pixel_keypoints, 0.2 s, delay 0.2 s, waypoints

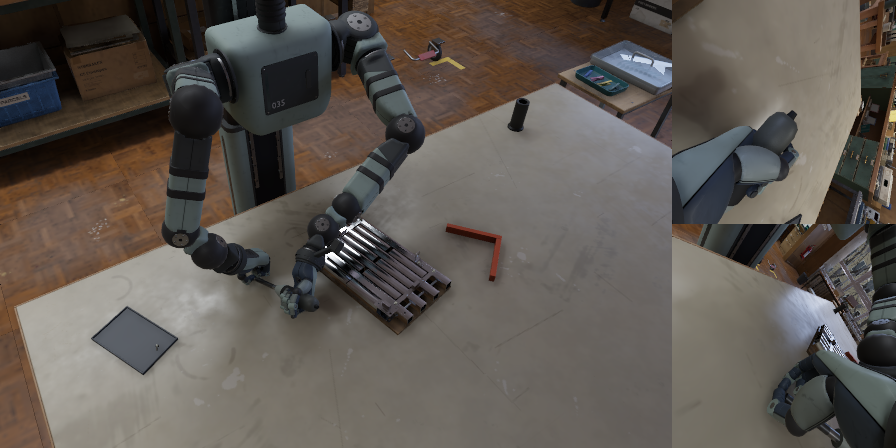R -182 125 1196, 4 73 68, 68 -52 52, 0, tips 16 33 90, 16 43 90, 6 37 54, -8 36 48. L -109 172 1057, -63 39 -67, -19 -91 -36, 0, tips 31 -55 86, 16 -28 62, 5 -27 61, -7 -24 56. Base. Camera 939, 1 -70 -71

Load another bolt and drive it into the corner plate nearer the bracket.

R411525500416585500423577500t499497500i499506501m500499506r500499504 L493590483454626482456640482t498494496i502492482m500491485r499488489 B500500500
